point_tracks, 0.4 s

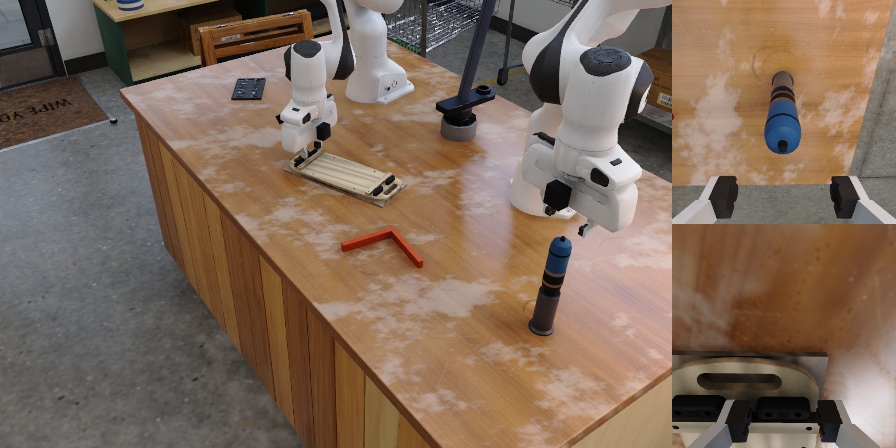R -65 -203 1730, 2 80 60, 56 -51 65, 44. L 389 -9 1084, 3 80 60, 54 49 -68, 62. Camera 917, -2 -80 -60
0: (308.9, 106.7, 1.658)
1: (303.6, 152.4, 1.709)
2: (317.6, 142.2, 1.751)
10: (581.1, 155.9, 1.012)
11: (586.3, 229.7, 1.056)
12: (547.8, 205.8, 1.112)

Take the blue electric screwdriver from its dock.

0: (302.0, 93.1, 1.652)
1: (300.4, 136.5, 1.716)
2: (307.9, 132.2, 1.734)
10: (580.9, 155.8, 1.012)
11: (586.2, 229.6, 1.056)
12: (547.8, 205.8, 1.112)
